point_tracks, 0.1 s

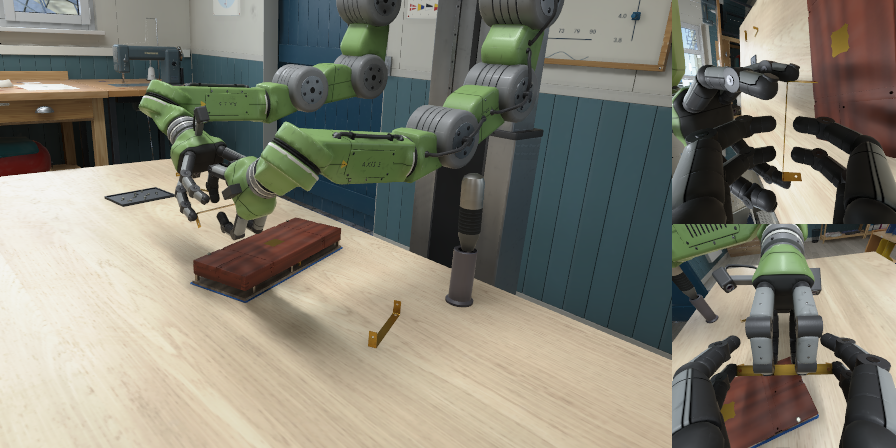R -180 -44 922, 55 71 -43, -77 24 -59, 90, tips 18 -57 148, 18 49 148, -18 64 147, -18 -65 147. L -187 -29 937, -54 24 81, 34 94 -5, 16, tips 19 16 130, 18 -16 131, -18 -16 131, -18 16 130. Base. Camera 423, 5 -95 -32
0: (195.5, 149.3, 0.974)
1: (255.6, 189.8, 0.955)
2: (196.9, 203.8, 0.890)
3: (0.018, -0.057, 0.148)
4: (0.018, 0.049, 0.148)
5: (-0.018, 0.064, 0.147)
6: (-0.018, -0.065, 0.147)
10: (254.5, 184.8, 0.839)
11: (228.3, 215.5, 0.936)
12: (221.3, 195.8, 0.937)
13: (0.019, 0.016, 0.130)
14: (0.018, -0.016, 0.131)
15: (-0.018, -0.016, 0.131)
16: (-0.018, 0.016, 0.130)
base: (0.000, 0.000, 0.000)

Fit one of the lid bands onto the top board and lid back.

0: (195.6, 149.3, 0.974)
1: (255.6, 189.8, 0.954)
2: (197.1, 203.7, 0.890)
5: (-0.018, 0.053, 0.149)
6: (-0.018, -0.053, 0.149)
10: (259.3, 181.2, 0.825)
11: (232.2, 212.6, 0.922)
12: (225.2, 192.8, 0.923)
13: (0.019, 0.015, 0.130)
16: (-0.018, 0.015, 0.130)
